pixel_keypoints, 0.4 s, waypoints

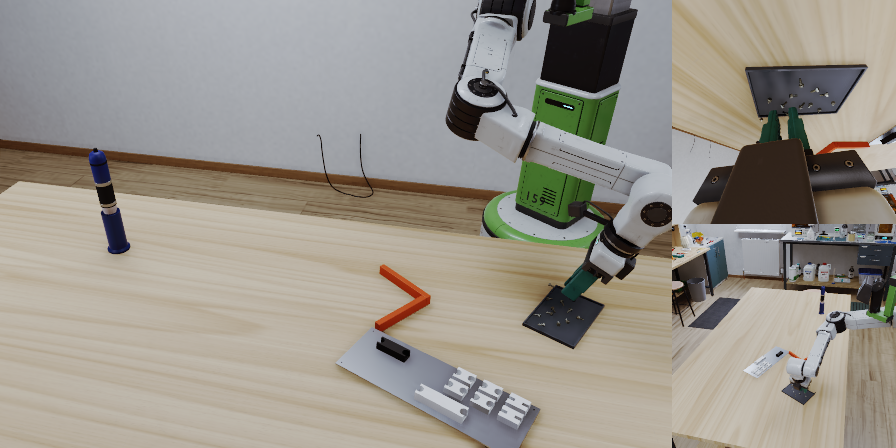R 440 119 1082, -34 68 65, -50 46 -74, 15. Base. Camera 721, 0 -85 -53

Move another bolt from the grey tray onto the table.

R796557474749611473748629471 B500500500
